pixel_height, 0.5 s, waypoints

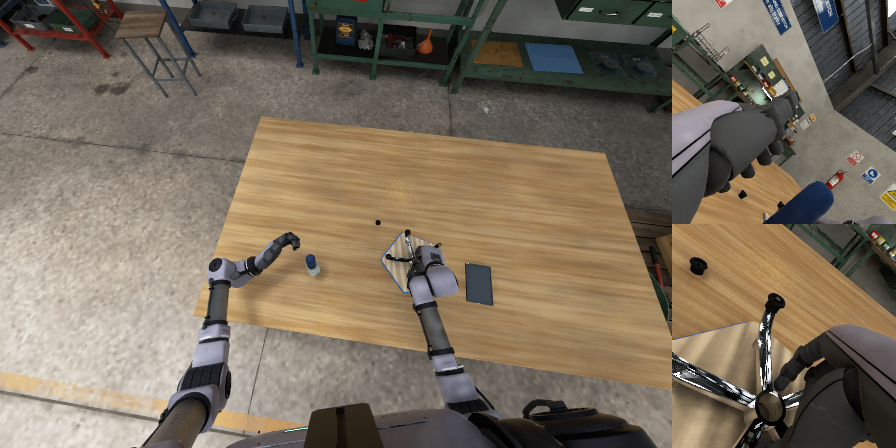R 319 858 181, 0 100 -1, 25 1 97, 29, tips 15 16 124, 23 77 126, 5 44 74, -11 40 66, -27 38 59. L -127 708 165, 97 -8 -23, -21 20 -96, 0, tips 65 -96 79, 24 -81 105, 5 -84 111, -14 -78 106, -33 -69 91. Base. Camera 890, 0 93 36, 100 0 0

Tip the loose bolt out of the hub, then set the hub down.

R417260026500500500501t500500500i500500500m500500500r500500500l500500500 L295255182t500500500i500500500m500501500r500500500l500500500 B500500500
